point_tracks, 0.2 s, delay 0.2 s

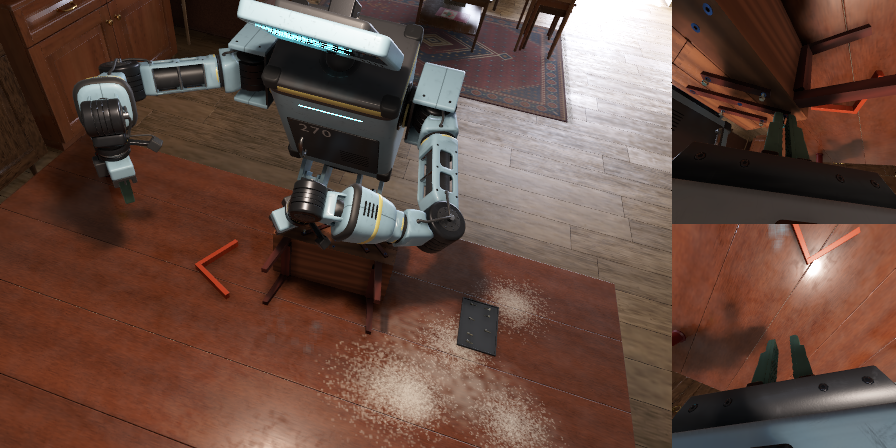R -478 -69 1082, -10 68 73, 50 67 -55, 18. L -115 3 1146, -28 24 93, -87 35 -35, 6. Base. Camera 1019, 9 -68 -73
0: (113.7, 151.8, 0.995)
1: (124.3, 187.9, 1.093)
2: (128.6, 198.4, 1.071)
10: (297.9, 211.6, 1.035)
11: (282.6, 226.3, 1.142)
12: (292.3, 222.5, 1.151)
base: (0.000, 0.000, 0.000)

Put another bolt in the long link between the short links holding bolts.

0: (113.7, 151.9, 0.995)
1: (124.3, 187.9, 1.093)
2: (128.6, 198.4, 1.072)
10: (297.8, 211.8, 1.037)
11: (283.6, 226.1, 1.145)
12: (291.1, 223.2, 1.152)
